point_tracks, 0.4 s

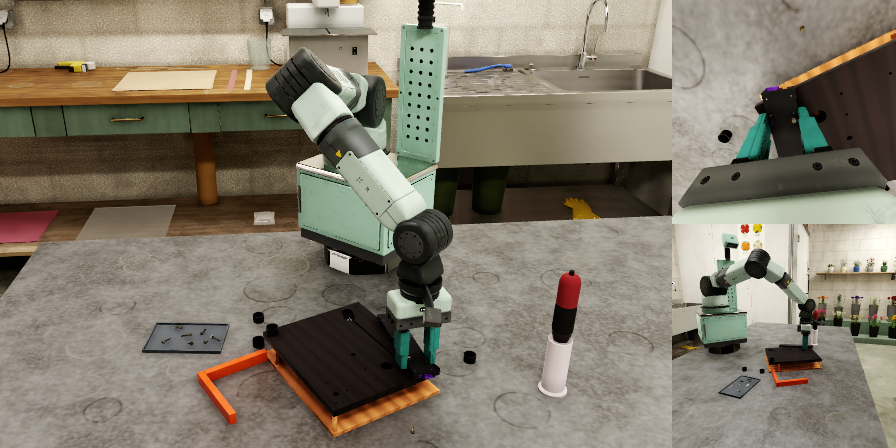R 134 223 1095, 0 91 41, -96 11 -25, 40. Camera 712, 0 -92 -40
0: (418.4, 293.5, 1.046)
1: (431.1, 352.3, 1.102)
2: (397.9, 358.2, 1.087)

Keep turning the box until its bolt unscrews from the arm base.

0: (418.5, 293.0, 1.045)
1: (428.4, 352.3, 1.101)
2: (400.7, 357.2, 1.088)
